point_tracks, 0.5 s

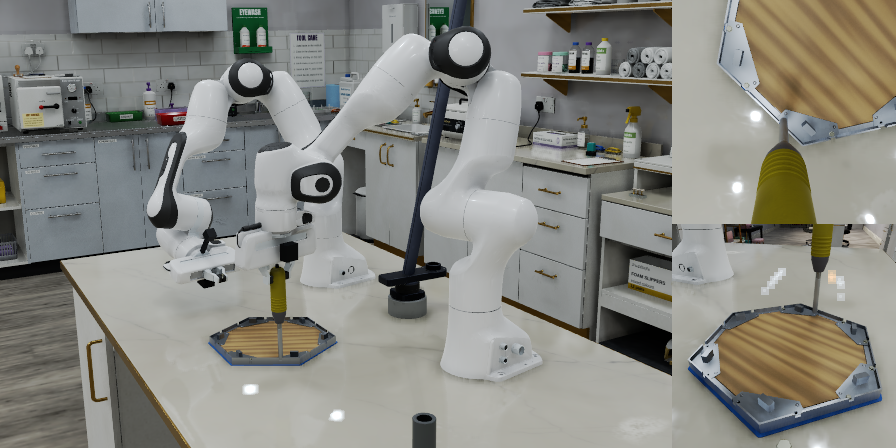R -296 138 2039, 62 41 -67, -77 16 -62, 2. L -127 112 1718, -1 97 26, 72 -17 67, 34. Camera 707, -2 -97 -23
0: (195.4, 256.4, 2.119)
1: (222.8, 276.1, 2.045)
2: (215.5, 277.8, 2.032)
10: (275.3, 220.9, 1.687)
11: (285.5, 272.2, 1.736)
12: (266.2, 277.5, 1.700)

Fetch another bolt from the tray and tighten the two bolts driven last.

0: (195.3, 256.3, 2.118)
1: (222.5, 276.2, 2.045)
2: (215.8, 277.7, 2.032)
10: (275.4, 222.8, 1.688)
11: (284.4, 274.2, 1.735)
12: (267.5, 279.0, 1.703)
